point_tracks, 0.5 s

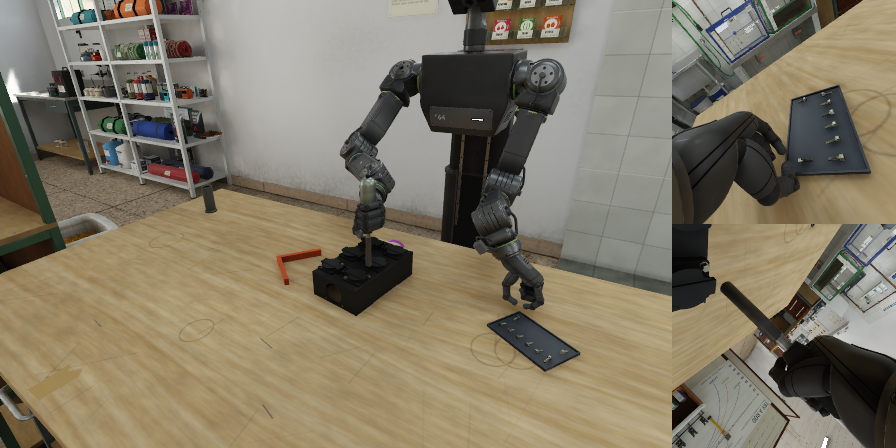R 31 9 839, -77 38 -52, 64 43 -63, 0, tips 30 55 85, 16 29 62, 5 26 63, -7 23 60, -18 23 59. L 403 183 872, -8 96 27, -79 -23 57, 4, tips 15 -28 90, 15 -52 91, 6 -37 63, -9 -34 55, -18 -33 50. Base. Camera 577, -5 -91 -42
0: (389.2, 206.8, 0.901)
1: (346.6, 225.0, 0.845)
2: (352.9, 229.1, 0.833)
3: (0.030, 0.055, 0.085)
4: (0.016, 0.029, 0.062)
5: (0.005, 0.026, 0.063)
6: (-0.007, 0.023, 0.060)
7: (-0.018, 0.023, 0.059)
10: (530.3, 255.2, 0.840)
11: (512.8, 304.5, 0.879)
12: (524.3, 308.3, 0.865)
13: (0.015, -0.028, 0.090)
14: (0.015, -0.052, 0.091)
15: (0.006, -0.037, 0.063)
16: (-0.009, -0.034, 0.055)
17: (-0.018, -0.033, 0.050)
base: (0.000, 0.000, 0.000)

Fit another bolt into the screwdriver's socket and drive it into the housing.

0: (389.1, 205.3, 0.899)
1: (346.4, 223.7, 0.843)
2: (352.8, 227.8, 0.831)
3: (0.029, 0.059, 0.082)
4: (0.013, 0.036, 0.043)
5: (0.005, 0.038, 0.047)
6: (-0.008, 0.036, 0.042)
7: (-0.018, 0.033, 0.037)
10: (530.4, 255.0, 0.839)
11: (513.0, 304.3, 0.878)
12: (524.4, 308.1, 0.865)
14: (0.015, -0.051, 0.091)
